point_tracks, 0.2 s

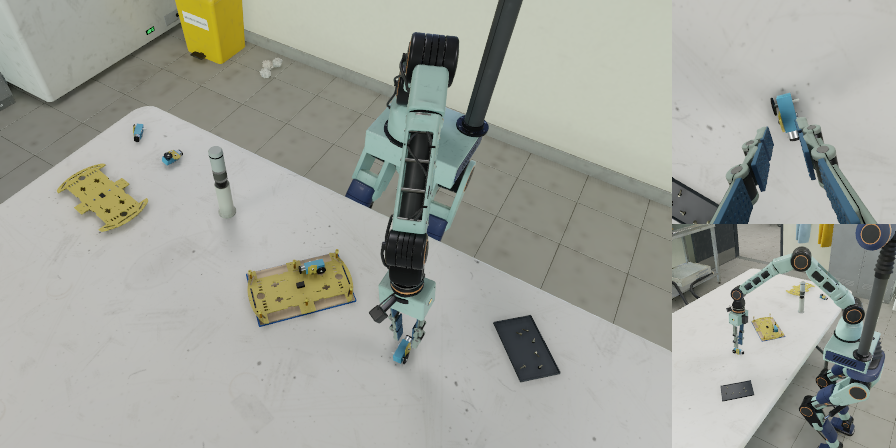R 153 237 1100, 10 69 72, -85 -32 42, 30. Base. Camera 1830, 3 -63 -77
0: (406.1, 301.1, 1.013)
1: (416.8, 338.4, 1.089)
2: (395.7, 328.9, 1.110)
base: (0.000, 0.000, 0.000)

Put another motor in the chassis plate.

0: (405.6, 301.7, 1.015)
1: (416.5, 338.9, 1.090)
2: (395.5, 329.4, 1.112)
